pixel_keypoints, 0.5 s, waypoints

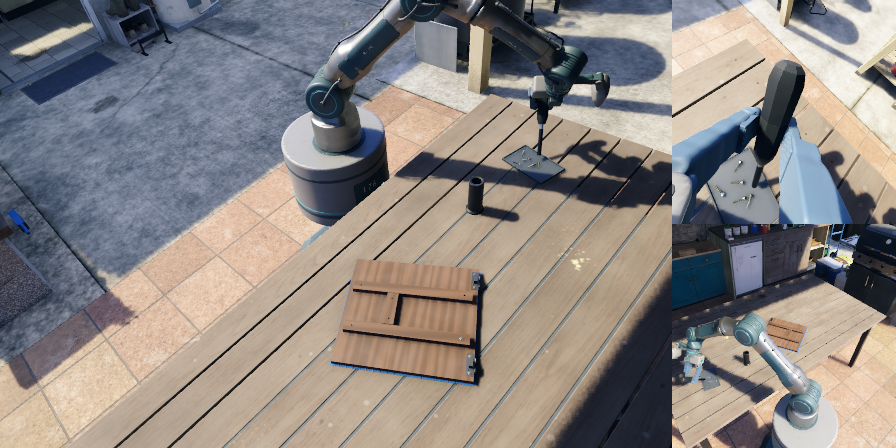R 608 -345 1415, 25 11 96, 96 6 -26, 29. Base. Camera 1770, -15 -68 -72

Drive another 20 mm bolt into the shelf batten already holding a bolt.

R717290513706321508713321513
